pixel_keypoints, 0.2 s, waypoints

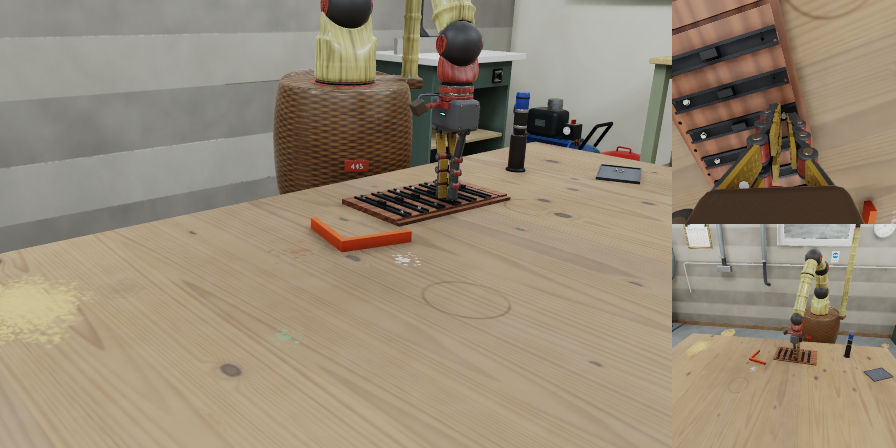R 224 -68 1312, -1 95 32, 40 30 -87, 7. Base. Camera 389, 2 -95 -32

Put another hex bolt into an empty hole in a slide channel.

R616359501607445503617452499
